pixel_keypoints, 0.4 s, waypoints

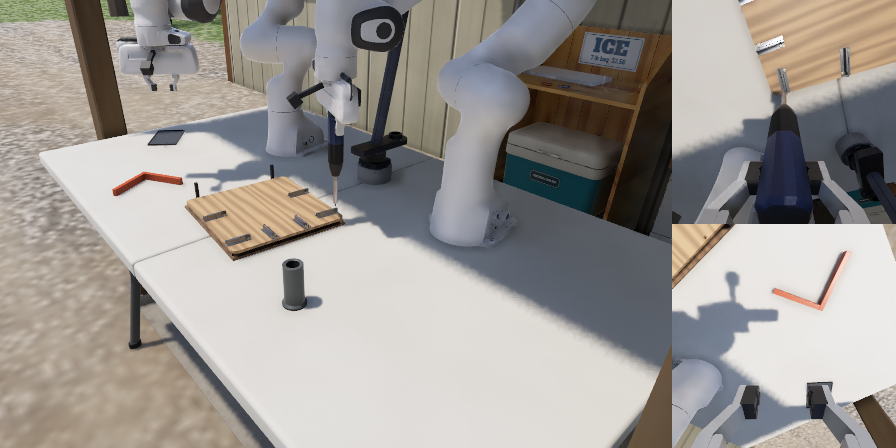R -464 -369 1338, 0 88 48, -100 0 0, 40. L 0 -219 1118, 0 88 48, -30 -46 84, 33. Camera 587, 0 -88 -48

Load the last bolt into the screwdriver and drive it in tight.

R320223500 L499276501498355489501359514
